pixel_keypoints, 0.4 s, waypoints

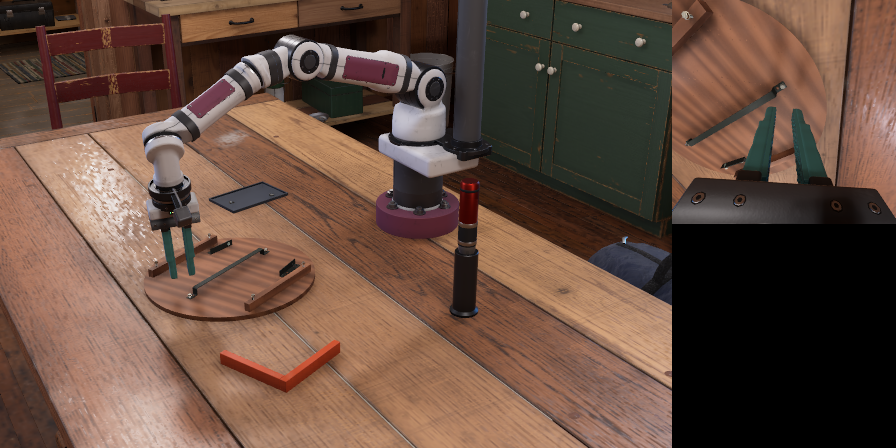R -267 78 1514, 3 85 53, -95 18 -24, 19. Camera 1509, -2 -91 -41

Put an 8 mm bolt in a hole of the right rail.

R327440566346517566327532556
